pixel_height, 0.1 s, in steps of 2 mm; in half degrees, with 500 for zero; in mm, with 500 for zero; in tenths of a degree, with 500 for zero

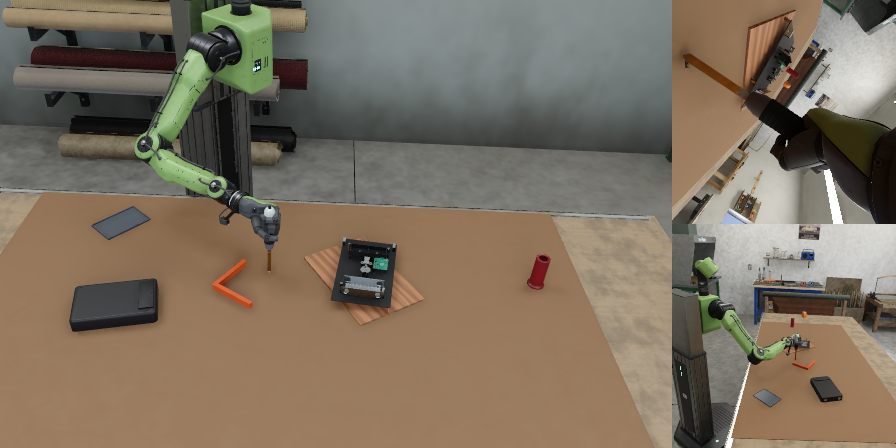R -126 1021 1288, 25 6 -97, 97 6 25, 0, tips 35 64 102, 20 38 66, 5 37 66, -9 36 59. Base. Camera 1953, 3 60 80, 100 -4 0

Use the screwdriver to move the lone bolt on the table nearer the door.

R270235465501498499500t500501500i501506492m500511494r499508494 B500500500
